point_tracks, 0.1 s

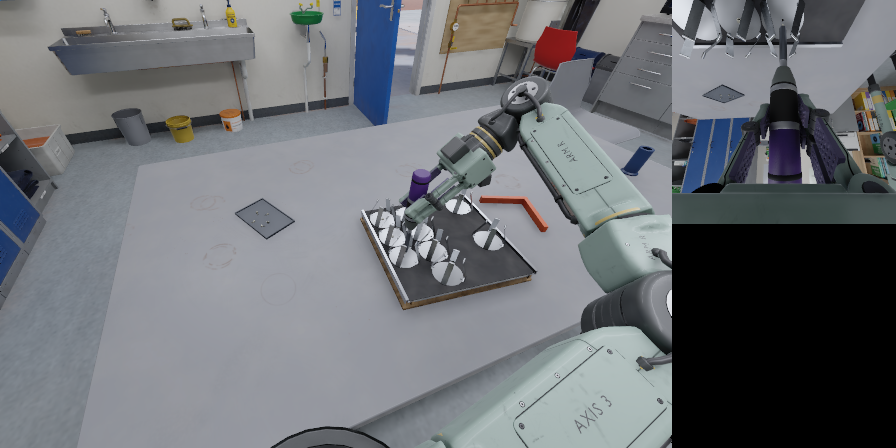R 151 -38 573, -69 64 33, 24 64 -73, 32. Base. Camera 538, 0 -74 -67
0: (463.9, 159.5, 0.532)
1: (406.8, 196.0, 0.592)
2: (418.5, 211.8, 0.554)
base: (0.000, 0.000, 0.000)

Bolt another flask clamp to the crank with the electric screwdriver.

0: (463.5, 160.2, 0.533)
1: (407.8, 198.3, 0.588)
2: (416.8, 210.5, 0.559)
